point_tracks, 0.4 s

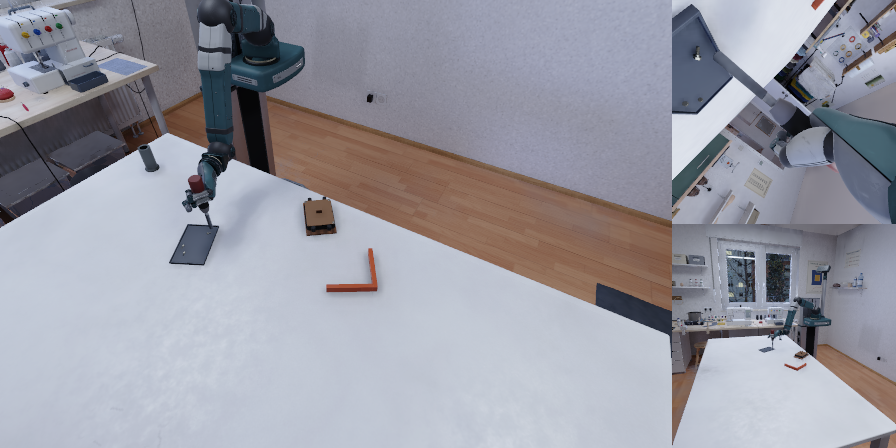R -410 -53 925, -70 50 -50, 71 46 -53, 0, tips 35 65 102, 19 40 64, 6 40 64. Base. Camera 780, 2 -70 -71
0: (217.0, 181.9, 0.985)
1: (174.9, 200.9, 0.930)
2: (178.6, 204.3, 0.919)
3: (0.035, 0.065, 0.102)
4: (0.019, 0.040, 0.064)
5: (0.006, 0.040, 0.064)
base: (0.000, 0.000, 0.000)

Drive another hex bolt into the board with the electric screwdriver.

0: (217.0, 181.6, 0.984)
1: (174.9, 200.7, 0.930)
2: (178.6, 204.1, 0.919)
3: (0.034, 0.066, 0.102)
4: (0.021, 0.049, 0.058)
5: (0.006, 0.045, 0.060)
